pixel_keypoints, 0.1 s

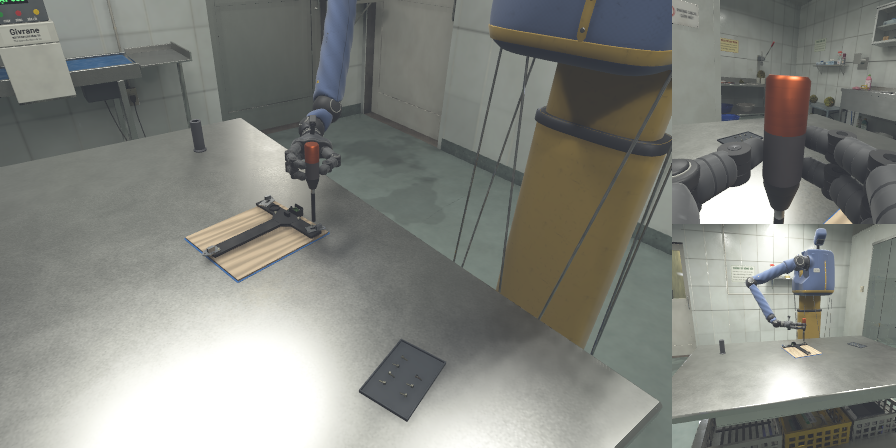R -59 -135 1102, 5 54 -84, -100 2 -5, 28, tips 0 -27 176, 15 24 178, -15 24 178. Base. Camera 669, 0 -84 -54

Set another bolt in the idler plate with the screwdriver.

R475387500482416499469416500t500521492i500485495m500485495
